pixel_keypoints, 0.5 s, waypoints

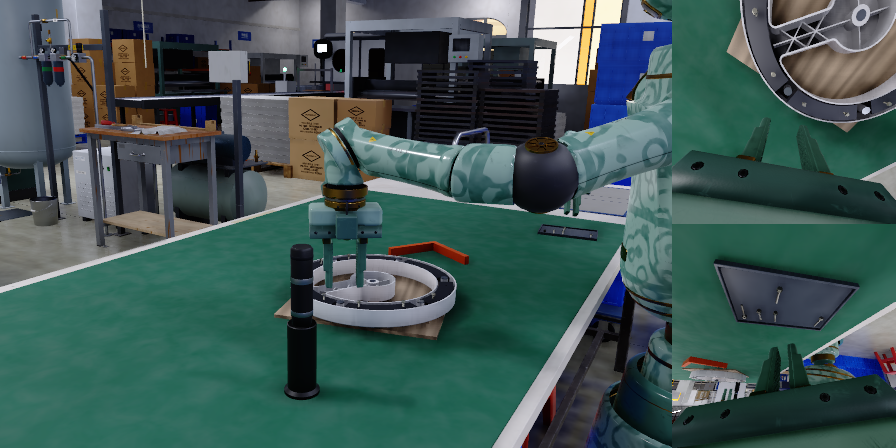R 628 -37 1572, -21 88 -43, 98 21 -6, 12. L 13 88 941, -1 97 24, 100 -1 6, 38. Base. Camera 417, 1 -97 -25

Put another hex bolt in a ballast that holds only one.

R747436520743489518756490515 L508471500 B500500500
